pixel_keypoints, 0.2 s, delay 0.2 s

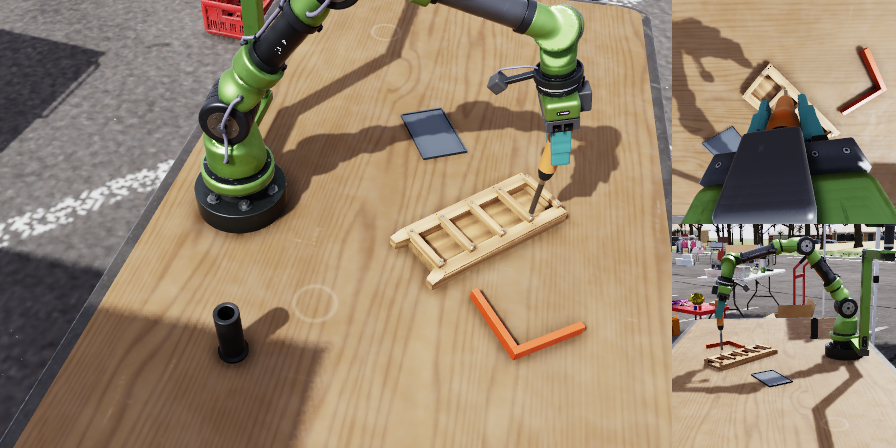R 358 -123 1043, 24 68 70, -8 73 -68, 39. Camera 888, 1 -67 -74

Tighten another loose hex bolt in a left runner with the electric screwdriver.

R719299507717375504722404510
